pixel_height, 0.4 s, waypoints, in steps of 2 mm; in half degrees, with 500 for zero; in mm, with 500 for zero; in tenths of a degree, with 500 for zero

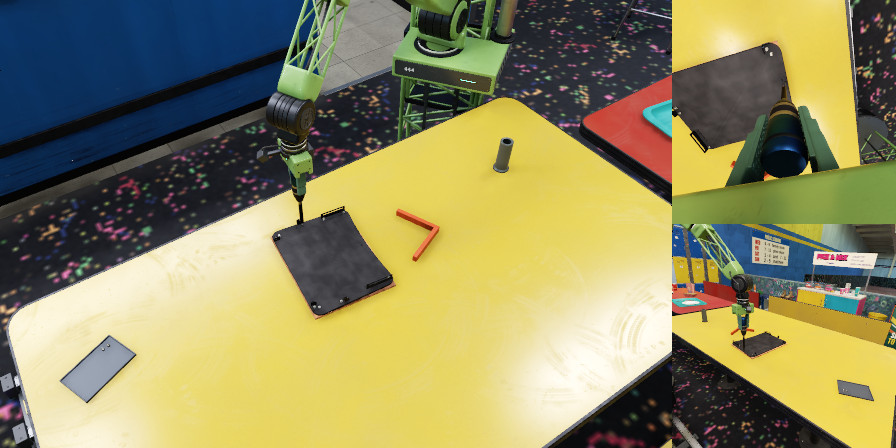R -130 1053 1102, 0 100 0, -44 0 90, 36. Base. Camera 1971, -2 73 68, 100 3 0

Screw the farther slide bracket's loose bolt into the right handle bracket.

R297187459500500500490
